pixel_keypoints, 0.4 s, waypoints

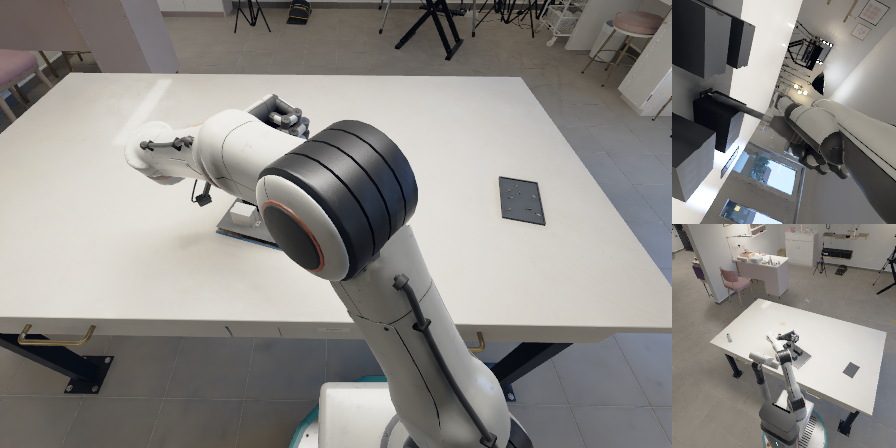R -28 -145 666, 97 24 11, 12 -77 62, 0, tips 93 135 113, 30 48 102, 8 46 83, -17 48 82, -40 56 67. Base. Head 0 50. Camera 592, 0 -64 -77

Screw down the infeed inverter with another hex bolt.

R427370502484398503486389503t498500501i500501495m500502499r500502497l500500500
